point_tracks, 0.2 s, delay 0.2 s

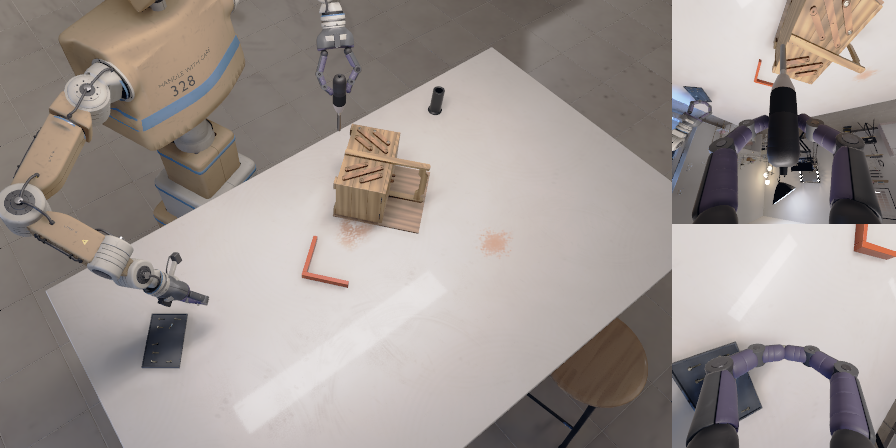R -344 198 1404, 42 38 82, 88 3 -47, 0, tips 0 -6 129, 0 6 130. L 9 -345 1409, 10 93 34, 98 -15 12, 28, tips 0 22 145, 0 -23 146. Base. Camera 2135, 0 -55 -84
0: (167.5, 287.4, 1.305)
1: (196.2, 300.7, 1.409)
2: (202.3, 301.5, 1.399)
3: (0.000, -0.006, 0.129)
4: (0.000, 0.006, 0.130)
10: (333.8, 38.1, 1.368)
11: (347.7, 86.4, 1.412)
12: (329.2, 88.6, 1.406)
13: (0.000, 0.022, 0.145)
14: (0.000, -0.023, 0.146)
base: (0.000, 0.000, 0.000)

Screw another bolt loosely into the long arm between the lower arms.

0: (181.1, 263.3, 1.335)
1: (220.5, 269.0, 1.426)
2: (224.6, 264.6, 1.416)
3: (0.000, -0.004, 0.128)
4: (0.000, 0.002, 0.128)
10: (313.9, 45.1, 1.322)
11: (325.5, 95.3, 1.364)
12: (312.3, 96.8, 1.360)
13: (0.000, -0.006, 0.132)
14: (0.000, 0.018, 0.124)
